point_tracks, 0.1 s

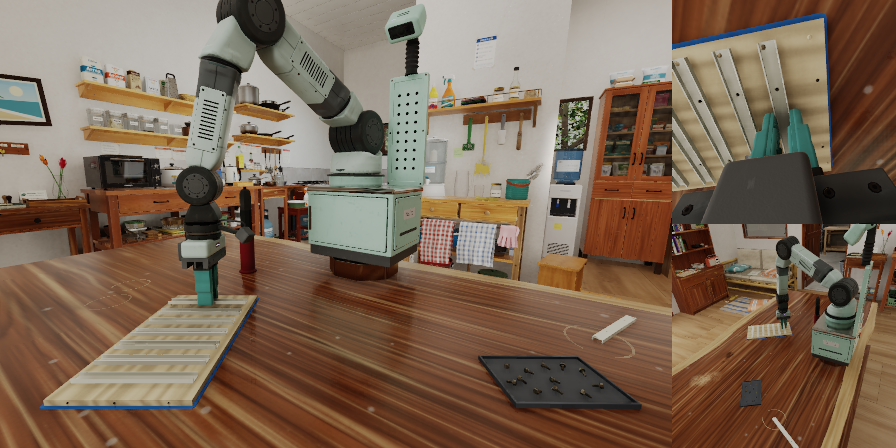R -259 148 610, -1 99 16, -1 -16 99, 13. Camera 270, 1 -99 -16
0: (203.5, 237.9, 0.591)
1: (203.7, 299.3, 0.594)
2: (210.4, 292.7, 0.627)

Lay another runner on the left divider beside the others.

0: (203.5, 238.9, 0.591)
1: (205.1, 298.9, 0.600)
2: (209.2, 294.8, 0.621)
